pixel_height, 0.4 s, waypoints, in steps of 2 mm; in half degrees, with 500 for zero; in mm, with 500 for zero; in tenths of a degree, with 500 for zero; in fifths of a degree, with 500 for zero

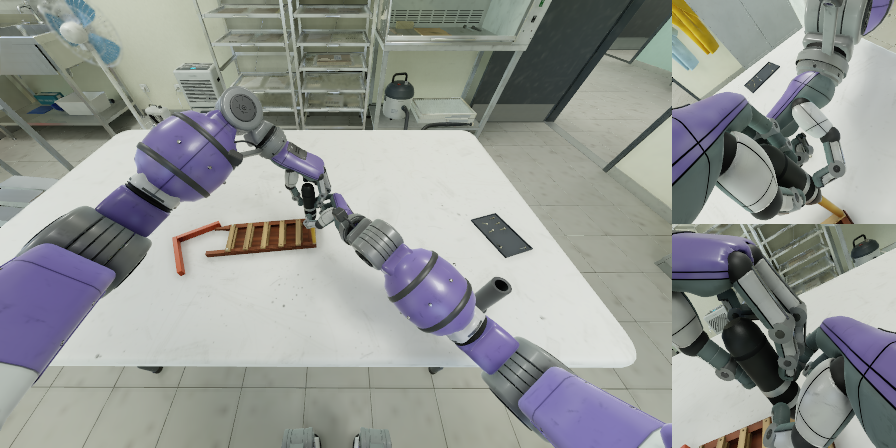R -68 407 378, -84 48 25, 29 0 96, 14, tips 18 27 107, 18 67 107, 6 45 63, -10 43 56. L -59 365 377, 3 100 -2, -100 3 1, 22, tips 16 -24 125, 24 -62 125, 6 -61 126, -10 -43 56. Base. Head 0 50. Camera 1308, 0 77 64, 100 0 0

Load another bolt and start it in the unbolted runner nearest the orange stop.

R308213449500500499505t499496500i499504500m500499500r500500500 L310199472500500500485t500477493i498508498m500512495r500500500
